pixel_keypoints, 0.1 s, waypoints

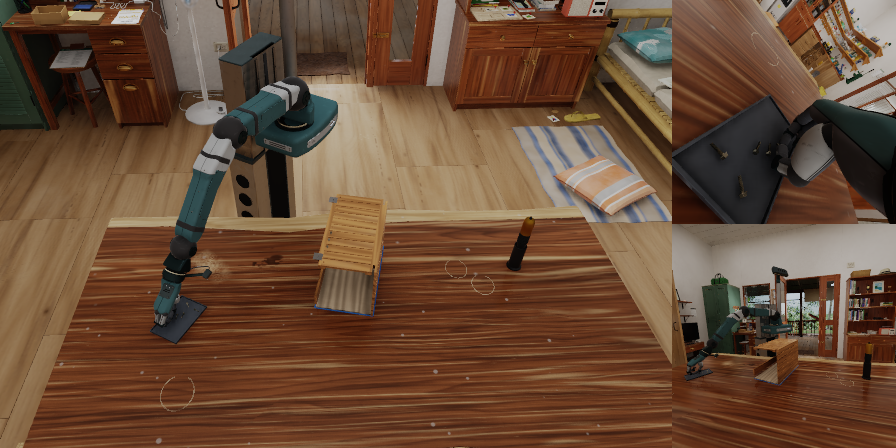R -503 290 1550, -20 74 64, -30 58 -76, 0, tips 18 37 106, 19 51 108, 7 43 71. Base. Camera 1282, 1 -73 -69

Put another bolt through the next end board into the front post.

R331603498t500500500i500499500m500500500 B500500500
